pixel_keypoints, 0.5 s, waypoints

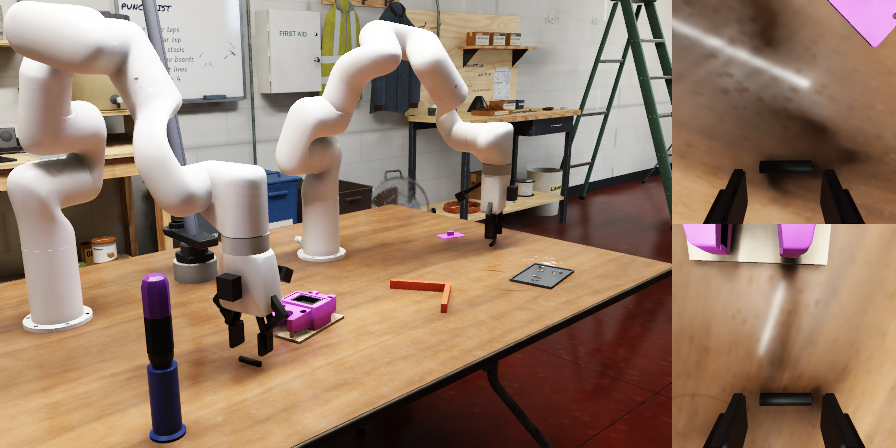R -140 186 1040, 2 97 24, 84 12 -52, 53. L 426 12 1705, 1 97 24, 46 -22 86, 53. Camera 472, -2 -97 -24

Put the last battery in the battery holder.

R413577504 L658440500
